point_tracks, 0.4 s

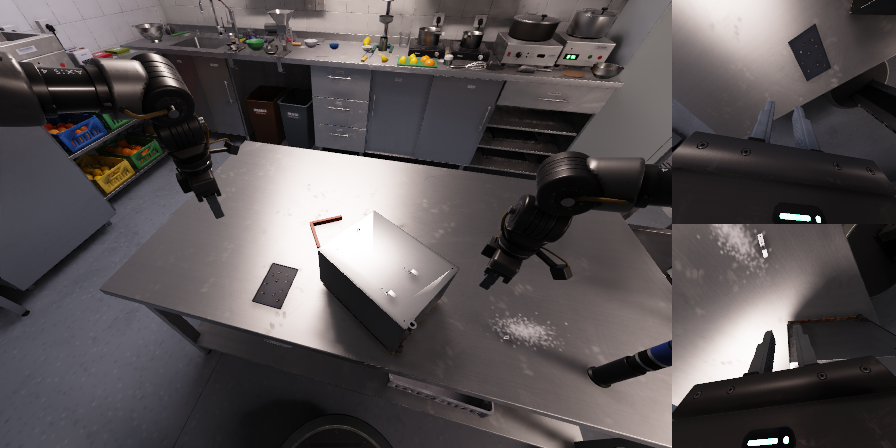R 366 132 614, 0 69 73, -63 57 -53, 26. L -293 -38 629, 1 68 73, 50 63 -59, 26. Base. Camera 1504, 0 -68 -73
0: (512.4, 247.1, 0.527)
1: (490.2, 271.5, 0.627)
2: (484.1, 284.6, 0.602)
10: (196.2, 166.6, 0.541)
11: (218.0, 213.4, 0.615)
12: (213.7, 202.3, 0.643)
base: (0.000, 0.000, 0.000)

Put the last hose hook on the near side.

0: (533.5, 277.7, 0.548)
1: (508.2, 296.4, 0.648)
2: (503.8, 310.5, 0.623)
10: (196.3, 166.6, 0.542)
11: (218.1, 213.4, 0.616)
12: (213.9, 202.3, 0.643)
